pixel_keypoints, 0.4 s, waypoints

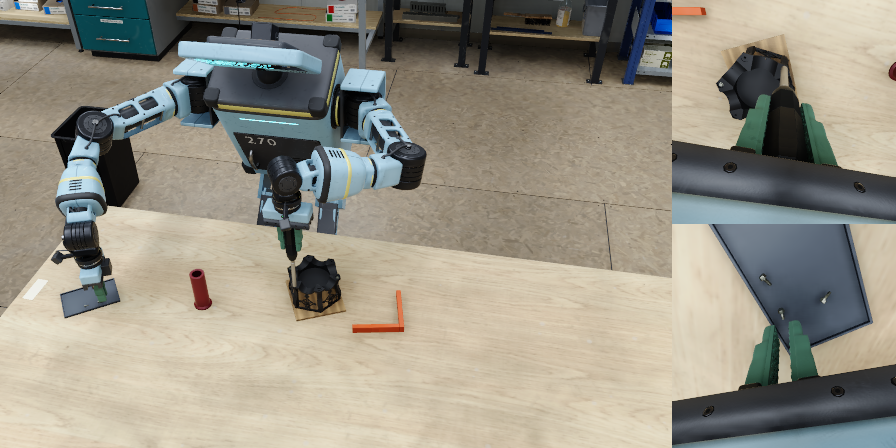R -628 190 1852, 3 77 64, -17 -62 76, 12. L -110 50 1692, 3 77 64, -97 -12 19, 28. Base. Camera 2098, -3 -77 -64

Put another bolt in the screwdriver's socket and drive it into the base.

R256555500 L451474501451530500459531503 B500500500
